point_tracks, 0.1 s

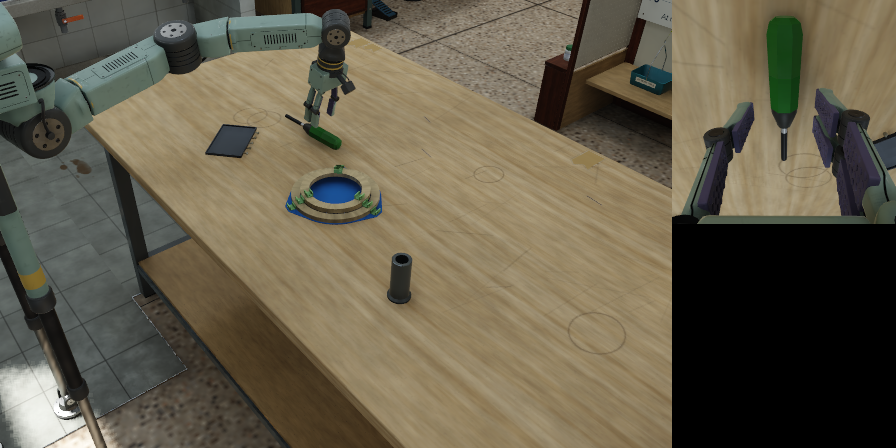R -37 -284 1715, -15 67 73, -73 43 -54, 55. Base. Camera 927, 0 -78 -62
0: (327.0, 73.4, 1.628)
1: (331.1, 107.5, 1.735)
2: (309.7, 117.3, 1.695)
base: (0.000, 0.000, 0.000)

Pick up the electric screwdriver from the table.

0: (327.1, 75.0, 1.630)
1: (331.1, 108.9, 1.737)
2: (309.7, 118.7, 1.697)
